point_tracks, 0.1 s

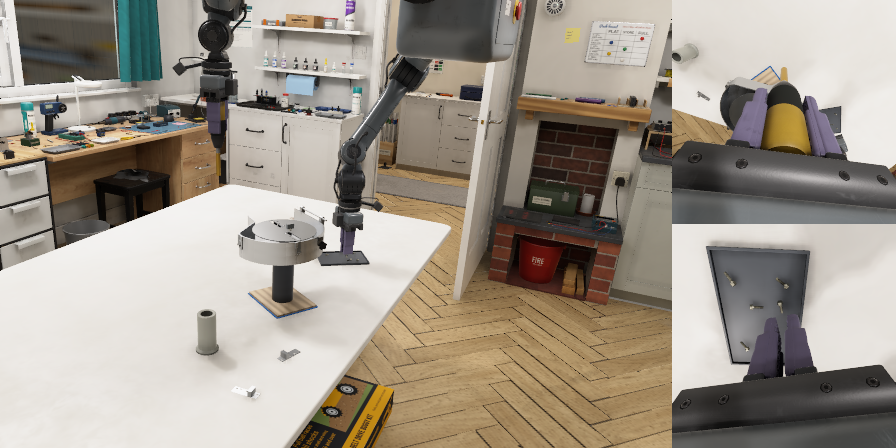R 32 74 1634, -6 94 33, 43 32 -84, 10. L -285 -234 1326, -5 94 33, 16 -32 93, 36. Base. Camera 652, 6 -94 -33
0: (348.3, 209.5, 1.595)
1: (343.4, 246.1, 1.647)
2: (347.9, 249.7, 1.622)
10: (216.0, 74.6, 1.287)
11: (221.0, 124.2, 1.352)
12: (212.5, 127.7, 1.300)
base: (0.000, 0.000, 0.000)

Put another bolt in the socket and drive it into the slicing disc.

0: (348.3, 209.6, 1.595)
1: (343.4, 246.1, 1.647)
2: (347.9, 249.7, 1.622)
10: (215.8, 74.1, 1.286)
11: (220.2, 124.0, 1.348)
12: (213.0, 127.0, 1.304)
